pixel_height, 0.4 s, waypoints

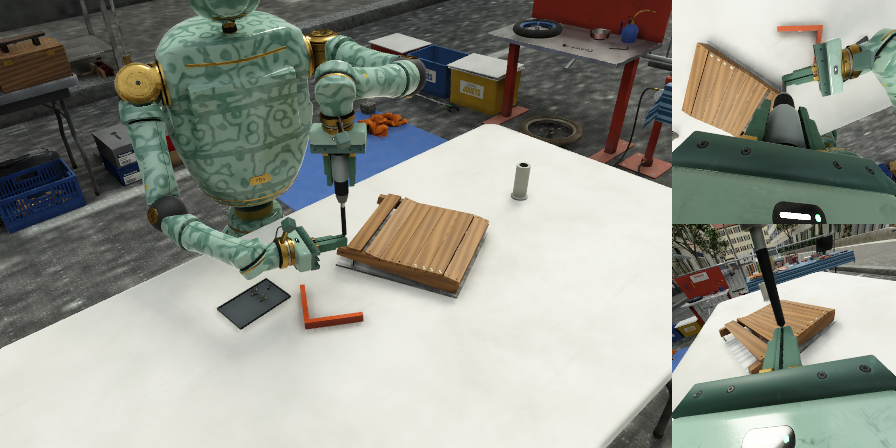R -34 752 1020, 91 11 40, 40 0 -92, 2. L -25 592 1022, 0 100 0, -99 0 11, 36. Base. Camera 893, -3 57 82, 100 6 0

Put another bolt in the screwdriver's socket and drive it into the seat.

R340240142500500500498 L340181296500500500490
